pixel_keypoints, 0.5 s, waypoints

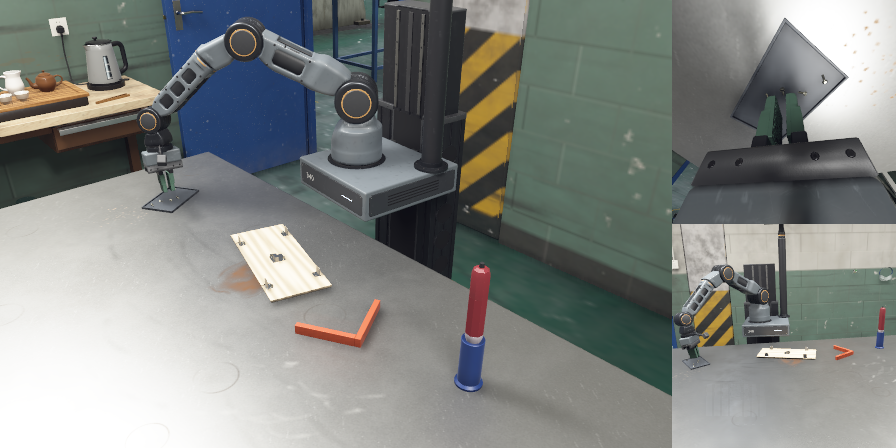R -471 -105 1655, 10 94 33, -88 24 -41, 10. Base. Camera 1477, -2 -88 -47

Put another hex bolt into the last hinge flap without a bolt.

R328395493342456494329460493 B500500501
